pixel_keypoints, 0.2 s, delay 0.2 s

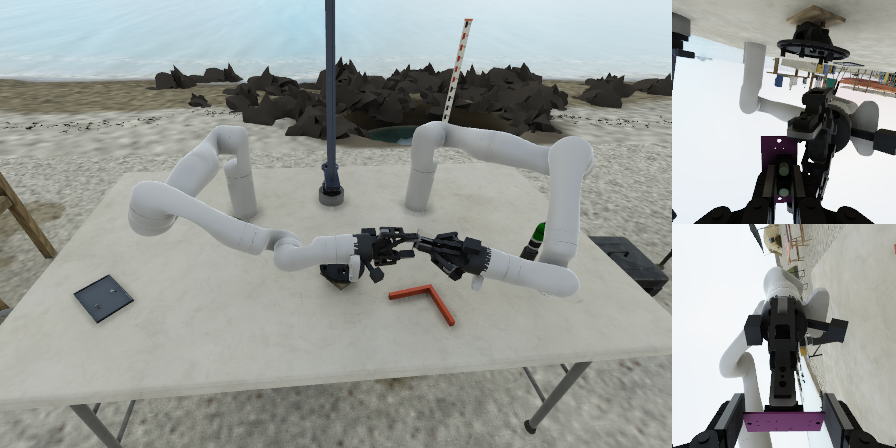R 188 57 838, 100 -4 8, -3 66 75, 62. L 232 54 841, -94 -28 20, -34 70 -63, 12. Camera 741, 2 -78 -62

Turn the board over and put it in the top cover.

R526535500575519505569543496 L636551500587540494590520506
